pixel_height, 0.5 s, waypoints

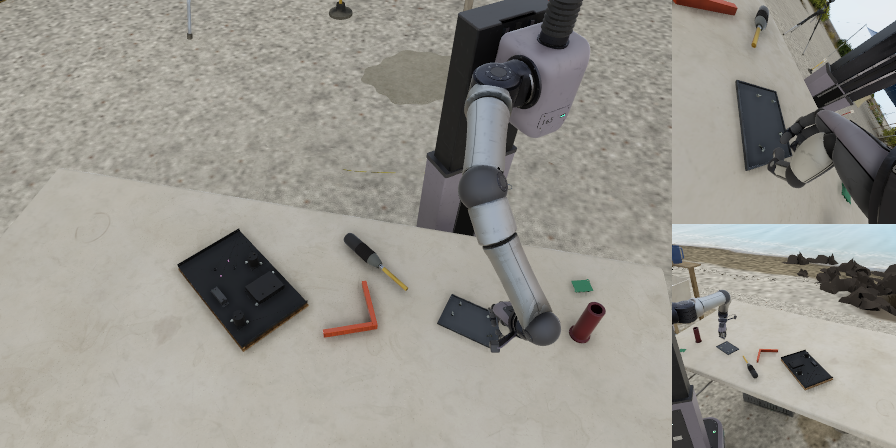R 356 1076 604, 0 100 1, -19 -1 98, 2, tips 14 28 91, 15 50 92, 5 37 62, -8 34 55. Base. Camera 1125, -1 76 65, 100 1 0

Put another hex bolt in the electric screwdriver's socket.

R492332031500514500499t500501499i500500500m500500500r500500500
